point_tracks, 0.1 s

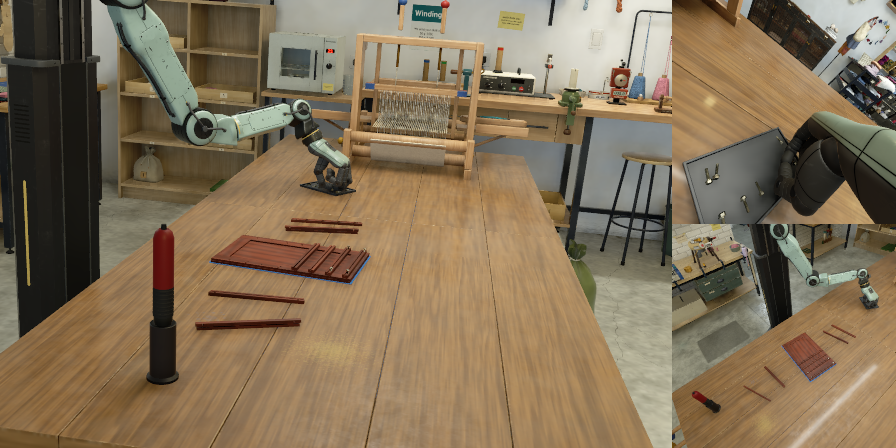R -12 -97 2375, -9 96 28, 98 14 -17, 0, tips 23 49 128, 25 64 130, 8 53 80, -13 50 71. Base. Camera 566, 7 -96 -28
0: (334.7, 152.1, 2.342)
1: (328.0, 190.5, 2.377)
2: (334.4, 191.3, 2.374)
3: (0.023, 0.049, 0.128)
4: (0.025, 0.064, 0.130)
5: (0.008, 0.053, 0.080)
6: (-0.013, 0.050, 0.071)
base: (0.000, 0.000, 0.000)

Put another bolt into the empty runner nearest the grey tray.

0: (334.8, 151.1, 2.341)
1: (328.0, 189.5, 2.376)
2: (334.6, 190.4, 2.373)
3: (0.023, 0.052, 0.126)
4: (0.026, 0.062, 0.128)
